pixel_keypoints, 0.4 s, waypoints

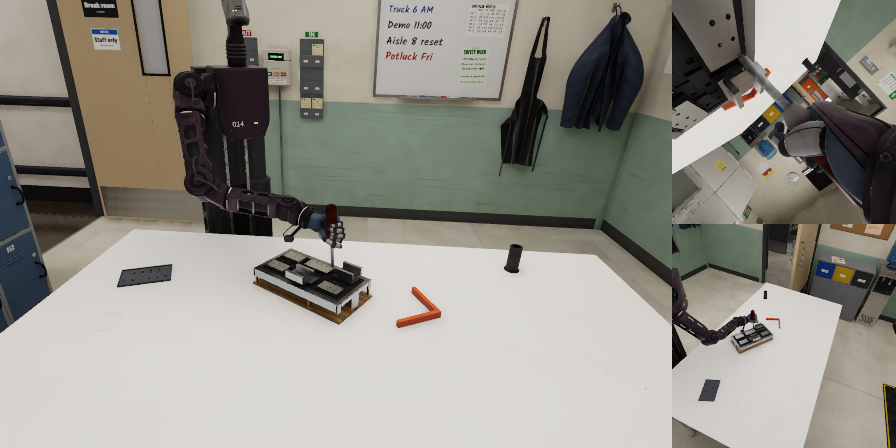R 10 51 1111, 42 45 -79, 87 6 49, 0, tips 31 52 87, 16 28 62, 5 28 64, -7 22 61, -18 23 61. Base. Camera 671, 2 -91 -41

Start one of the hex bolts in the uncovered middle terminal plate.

R487497499501527499507527499t497510494i502510482m501507477r499512480l498511476 B500500500
